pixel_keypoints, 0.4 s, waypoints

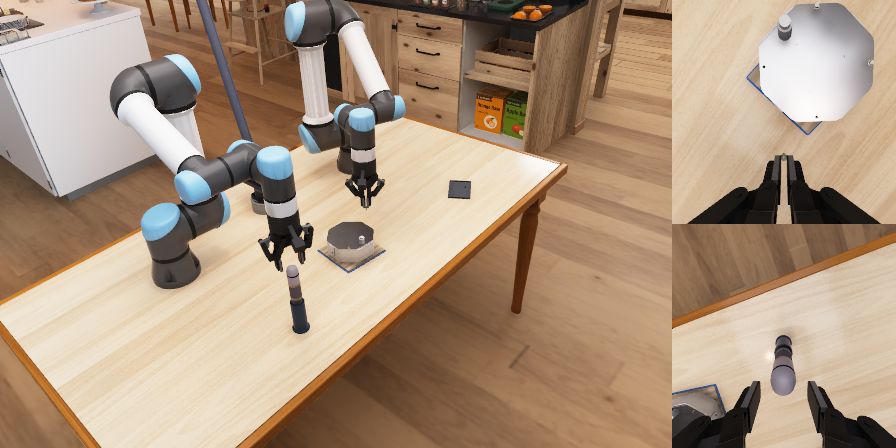R -114 88 1375, 8 82 57, -89 31 -32, 50. L 96 -77 1788, 7 85 51, -99 -1 16, 6. Camera 1093, -8 -81 -58

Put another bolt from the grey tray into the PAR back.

R447492500 L514422502513475492518475493
